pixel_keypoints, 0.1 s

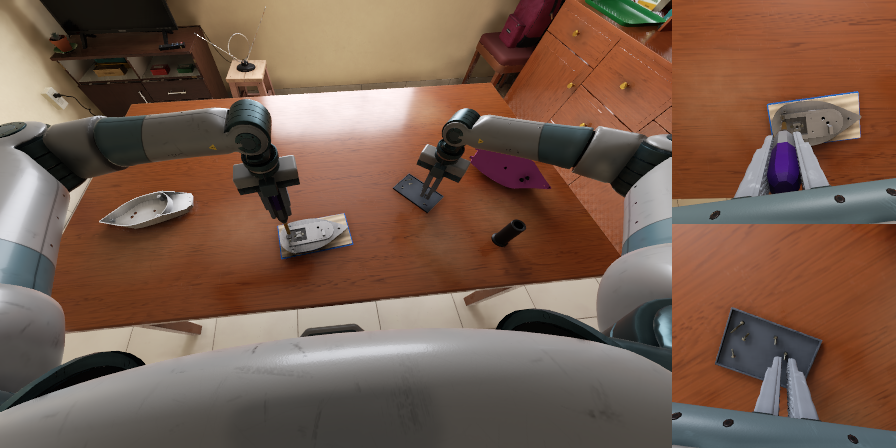R 304 -102 807, -1 51 86, 83 48 -28, 9. L -146 -33 634, 1 50 86, 97 -20 11, 29. Base. Camera 677, 0 -50 -86

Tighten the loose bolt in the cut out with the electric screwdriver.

R602416500584449502594457498 L433438509451479507437483509 B500500500
